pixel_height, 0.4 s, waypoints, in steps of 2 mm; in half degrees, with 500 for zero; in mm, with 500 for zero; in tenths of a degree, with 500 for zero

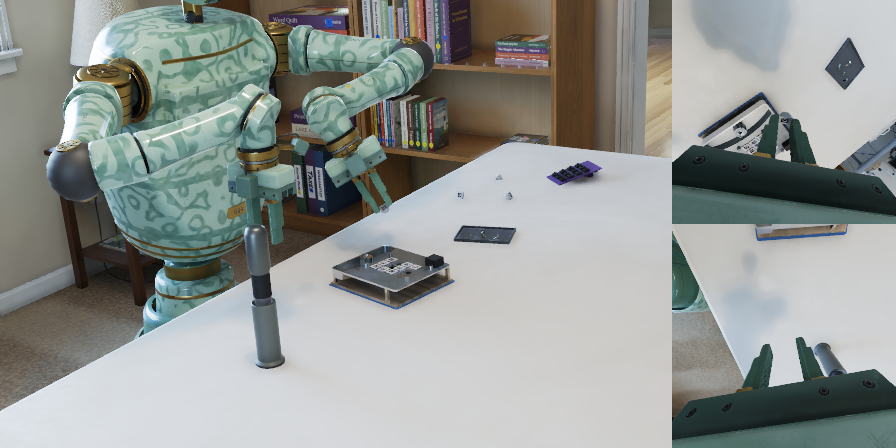R -160 553 1514, 0 100 1, 79 1 -61, 33. L 40 599 1767, 45 89 -10, 89 -45 4, 16. Base. Camera 1476, -3 34 94, 100 8 0

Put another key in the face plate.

R267233462499500500500 L393218433454456518496 B500499501
